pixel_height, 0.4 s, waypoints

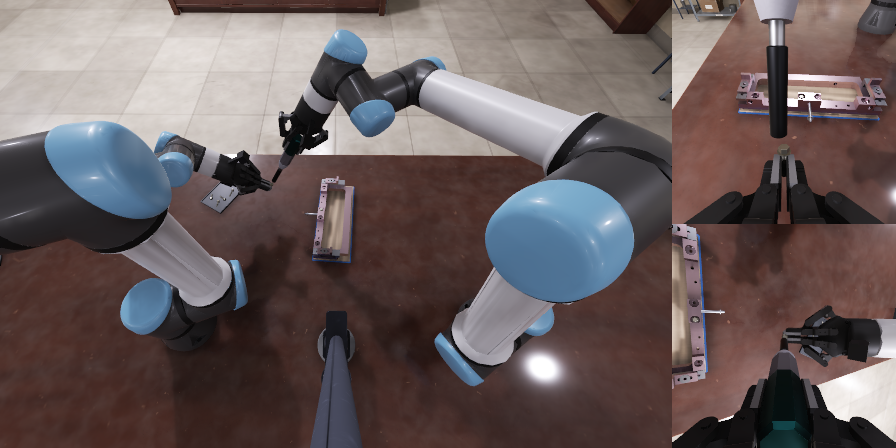R -111 547 556, -48 88 0, -88 -48 1, 29. L -229 715 552, 80 60 0, -1 0 -100, 4. Camera 847, 0 87 50, 100 0 0

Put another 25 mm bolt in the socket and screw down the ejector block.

R292146295500500500490 L263184133500500500496
